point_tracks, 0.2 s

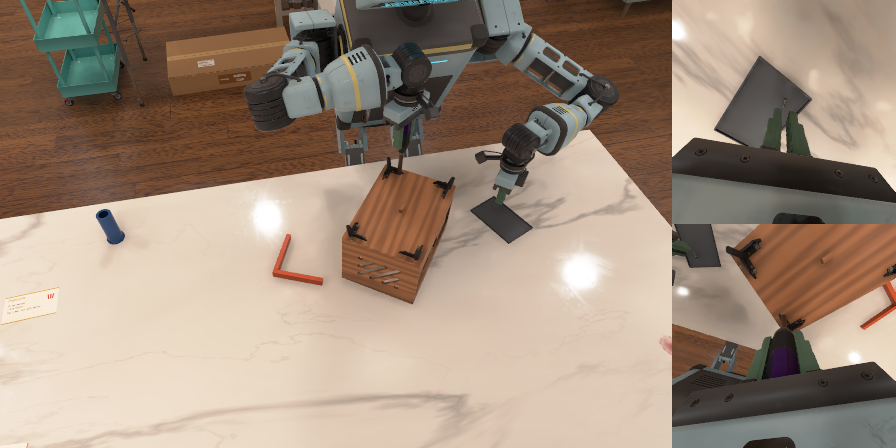R 163 -205 1223, 2 64 77, -69 56 -45, 29. L 465 -73 1417, 1 65 76, 50 -66 55, 9. Base. Camera 1082, -1 -65 -76
0: (406.3, 98.1, 1.131)
1: (408.1, 134.3, 1.234)
2: (395.3, 144.0, 1.212)
10: (510.7, 165.9, 1.325)
11: (501.3, 193.9, 1.425)
12: (498.1, 200.3, 1.409)
base: (0.000, 0.000, 0.000)

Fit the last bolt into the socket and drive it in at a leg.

0: (406.0, 99.4, 1.133)
1: (404.2, 138.3, 1.230)
2: (398.9, 142.3, 1.220)
10: (509.2, 170.9, 1.338)
11: (499.9, 198.0, 1.438)
12: (496.8, 204.8, 1.421)
